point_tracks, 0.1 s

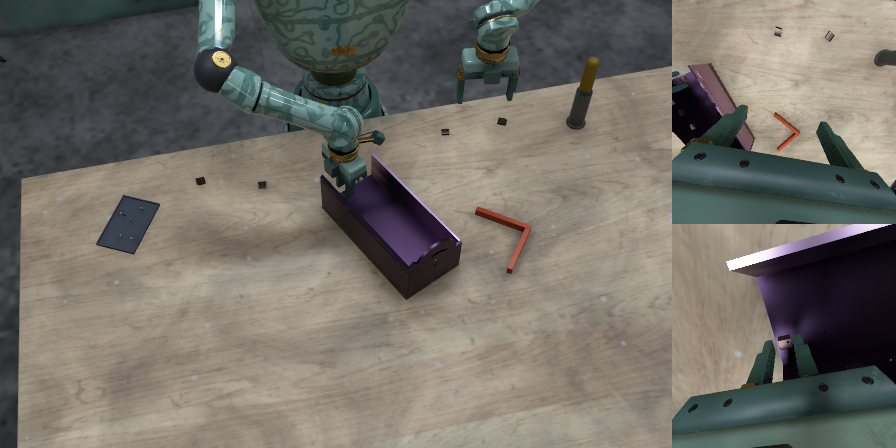R 22 -87 1998, 4 58 81, 58 65 -49, 27. L 322 -278 1856, 3 59 81, 100 -6 0, 97. Base. Camera 1621, -3 -58 -81
0: (342.8, 152.1, 1.901)
1: (338.4, 179.4, 2.010)
2: (350.2, 191.9, 1.987)
10: (490.0, 53.1, 1.759)
11: (510.6, 93.1, 1.856)
12: (456.6, 96.2, 1.855)
base: (0.000, 0.000, 0.000)

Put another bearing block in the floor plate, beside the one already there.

0: (342.1, 138.5, 1.863)
1: (337.6, 167.1, 1.972)
2: (349.6, 179.7, 1.949)
10: (494.5, 53.8, 1.792)
11: (512.6, 97.8, 1.881)
12: (463.4, 91.3, 1.897)
